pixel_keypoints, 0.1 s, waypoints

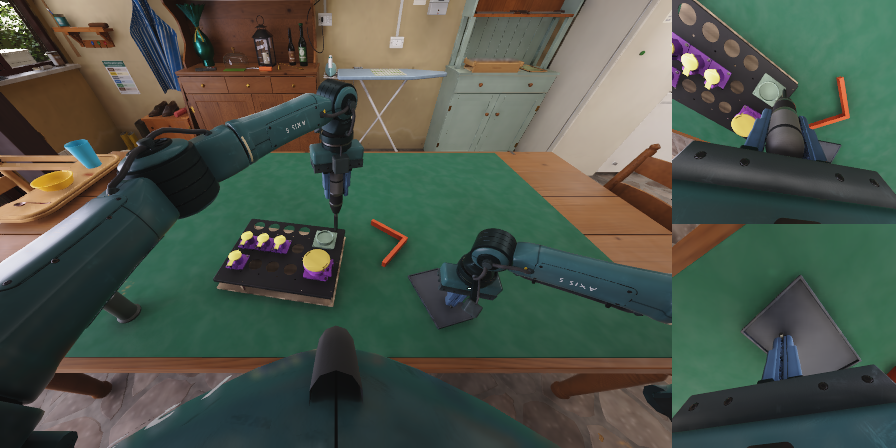R 288 190 557, 2 69 73, -97 -15 17, 2. L 1 -82 563, 0 72 70, 97 -18 19, 35. Base. Head 0 44. Camera 539, 0 -72 -70

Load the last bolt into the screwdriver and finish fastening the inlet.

R634575499618613501611612498 L500384504508450502491454506 B500500500 E500497
